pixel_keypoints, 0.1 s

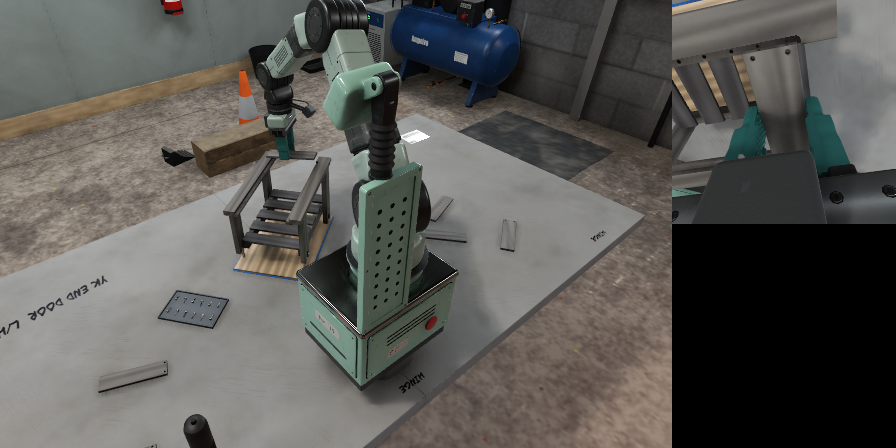R -139 -205 1316, 7 80 60, 23 -60 77, 37. Camera 1644, -2 -79 -61

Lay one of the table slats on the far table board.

R445334503450396514452391492
